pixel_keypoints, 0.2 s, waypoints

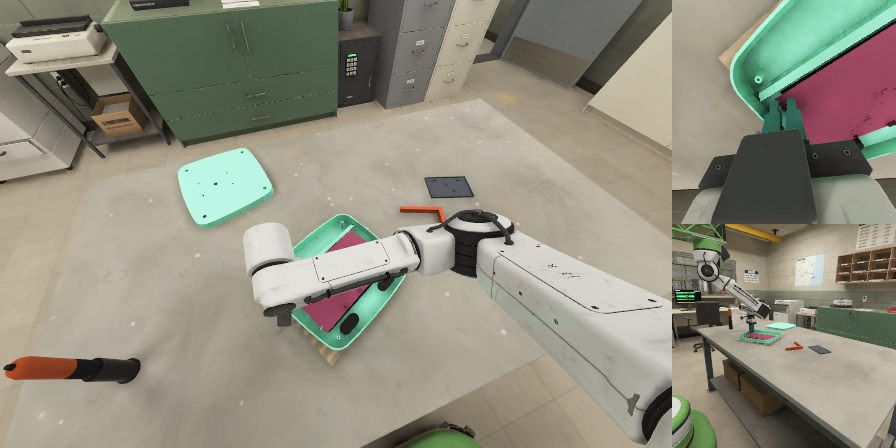R -111 169 561, -1 56 83, 92 -33 23, 11. Base. Head -20 56. Camera 1363, 0 -56 -83

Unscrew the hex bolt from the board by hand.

R445574499450604502458598497 B500500500
